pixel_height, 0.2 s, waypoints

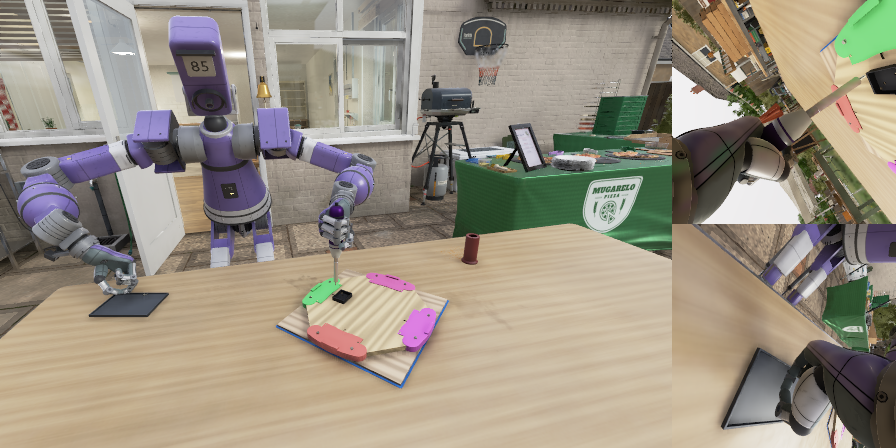R -561 437 665, 41 72 -57, 52 33 79, 0, tips 17 40 106, 19 50 107, 7 44 66, -10 41 59. L 28 271 604, 53 10 -84, 85 -2 53, 0, tips 35 -64 102, 20 -37 68, 6 -36 68, -9 -33 62. Base. Camera 464, -1 36 93, 100 3 0

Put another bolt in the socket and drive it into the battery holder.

R121295028500500500500t500503499i501497498m500500501r500500500 L357243184500500499500t499498499i502493489m500490491r499489491 B500500500
